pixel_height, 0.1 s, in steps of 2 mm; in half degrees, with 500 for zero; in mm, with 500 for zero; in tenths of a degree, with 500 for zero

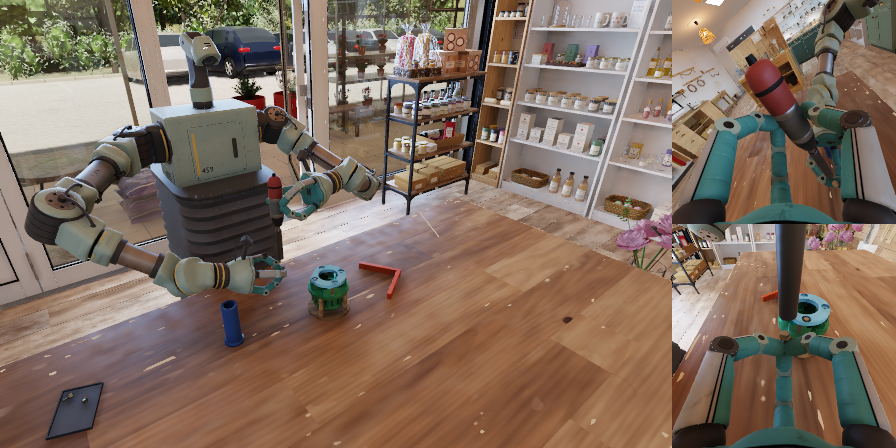R -139 576 845, 82 30 49, 32 47 -82, 0, tips 0 -8 133, 7 5 133, -4 2 132. L -132 379 839, -69 4 -72, -72 0 69, 21, tips 0 29 146, 6 -12 140, -6 -12 140. Base. Camera 1460, 0 46 89, 100 1 0

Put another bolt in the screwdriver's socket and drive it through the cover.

R282273442t500504497i494495496m505497496 L279203541500500500485t500472487i489515490m512515489 B500500500
